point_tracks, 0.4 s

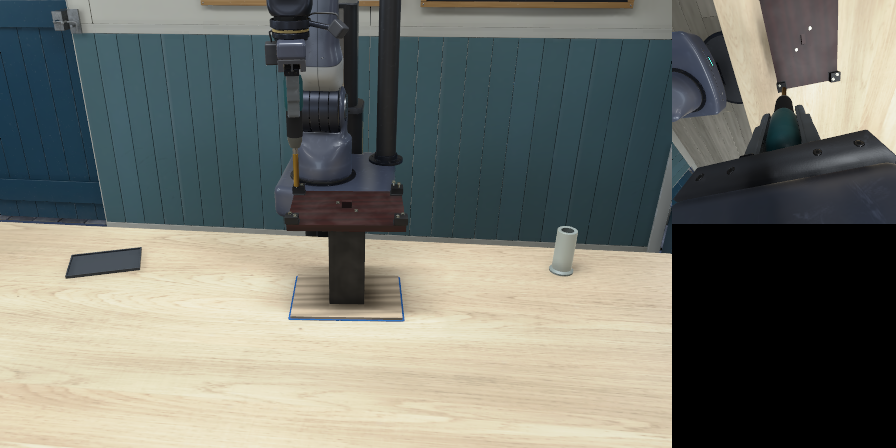R -76 -209 1114, 1 90 43, 7 43 -90, 34. Base. Camera 649, -1 -90 -43
0: (290.0, 36.7, 1.063)
1: (292.6, 102.2, 1.139)
2: (292.7, 110.0, 1.090)
base: (0.000, 0.000, 0.000)

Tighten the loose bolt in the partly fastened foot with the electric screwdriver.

0: (290.0, 38.7, 1.064)
1: (293.0, 106.2, 1.125)
2: (293.0, 109.2, 1.107)
